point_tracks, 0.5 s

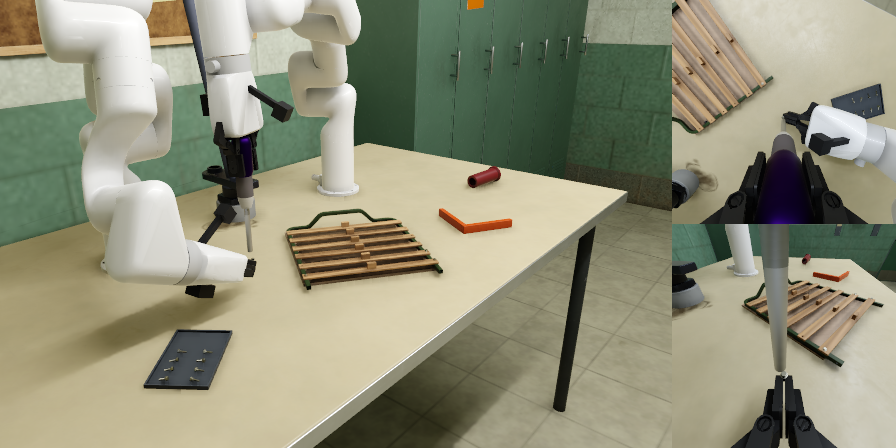R -172 81 1025, 50 12 86, 84 18 -51, 2. L -166 -113 973, 9 94 33, -37 34 -86, 36. Camera 512, -2 -93 -37
0: (196.8, 262.6, 0.922)
1: (238.2, 265.3, 1.031)
2: (247.1, 267.9, 1.020)
10: (230.8, 89.9, 0.934)
11: (232.7, 162.8, 0.949)
12: (249.2, 155.3, 0.998)

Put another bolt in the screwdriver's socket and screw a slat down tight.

0: (196.7, 262.1, 0.922)
1: (238.6, 264.9, 1.030)
2: (246.6, 267.3, 1.020)
10: (233.4, 99.1, 0.938)
11: (241.0, 168.9, 0.969)
12: (246.5, 166.0, 0.987)
